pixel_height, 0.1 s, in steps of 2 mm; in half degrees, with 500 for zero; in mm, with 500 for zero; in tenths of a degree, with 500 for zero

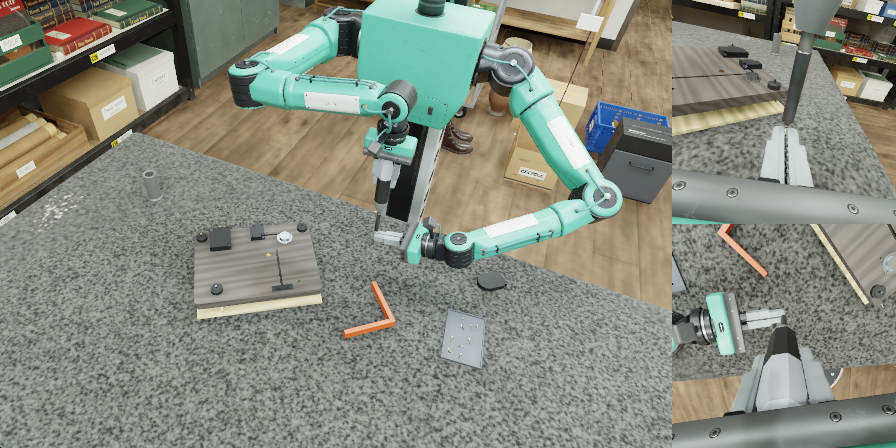R 157 696 881, 0 100 0, -95 0 32, 32. L 166 882 875, -89 22 40, 40 -1 91, 2. Base. Camera 1751, 4 69 72, 100 -6 0

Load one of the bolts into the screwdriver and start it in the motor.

R384178528500500500490 L378234437500500500499 B500500500
